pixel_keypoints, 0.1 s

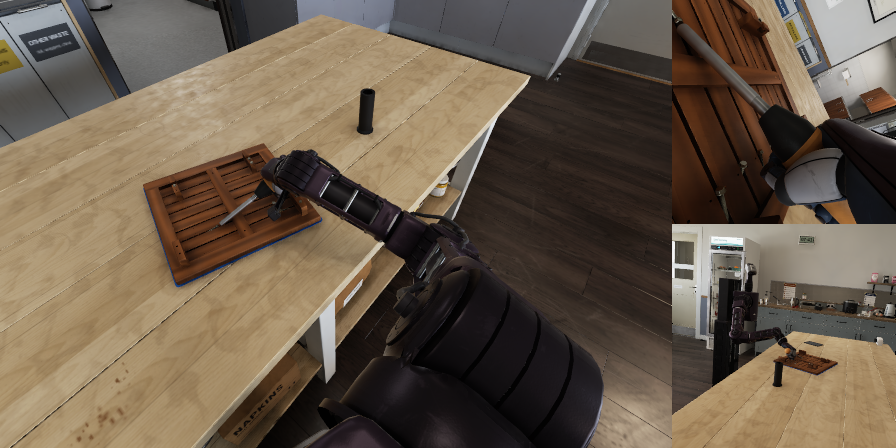R -121 -79 734, 11 31 94, -74 -61 28, 0, tips 31 50 88, 17 31 69, 5 25 65, -7 21 62, -18 22 63. Base. Head -51 50. Camera 1300, 0 -64 -77

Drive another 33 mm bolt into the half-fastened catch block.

R429410500448452500442445500t497510495i500505474m500514482r499514481l500510473 B500500500
